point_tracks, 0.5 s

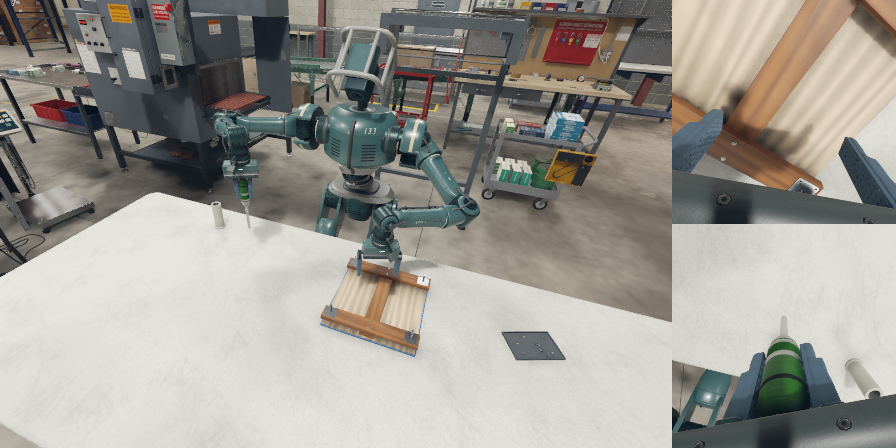R -317 -102 1132, -4 82 57, -98 6 -16, 31. L 135 158 1079, -5 82 56, -100 -2 -6, 110. Base. Camera 1595, 4 -82 -56
0: (239.4, 161.5, 1.064)
1: (251.3, 193.2, 1.136)
2: (236.2, 194.0, 1.128)
10: (380.5, 242.0, 1.011)
11: (356.4, 270.5, 1.075)
12: (395.3, 270.9, 1.083)
base: (0.000, 0.000, 0.000)

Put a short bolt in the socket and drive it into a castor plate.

0: (239.5, 161.2, 1.064)
1: (246.8, 193.2, 1.133)
2: (240.9, 193.5, 1.130)
10: (380.5, 242.1, 1.011)
11: (356.4, 270.6, 1.075)
12: (395.3, 270.9, 1.083)
base: (0.000, 0.015, 0.000)
